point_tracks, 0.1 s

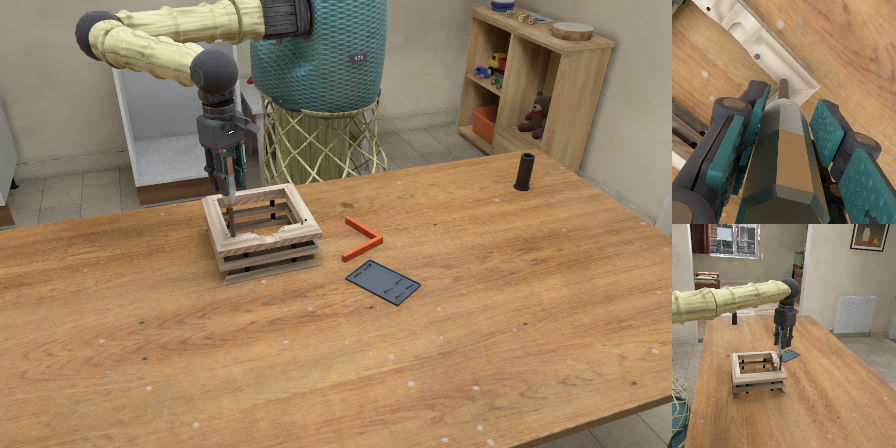R -227 -91 1183, 0 84 54, -67 40 -62, 31. Base. Camera 816, 1 -84 -54
0: (220.3, 126.2, 1.117)
1: (236.1, 175.3, 1.199)
2: (216.7, 184.1, 1.167)
base: (0.000, 0.000, 0.000)

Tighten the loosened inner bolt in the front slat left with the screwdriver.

0: (219.6, 122.0, 1.113)
1: (229.9, 174.1, 1.185)
2: (222.2, 177.6, 1.172)
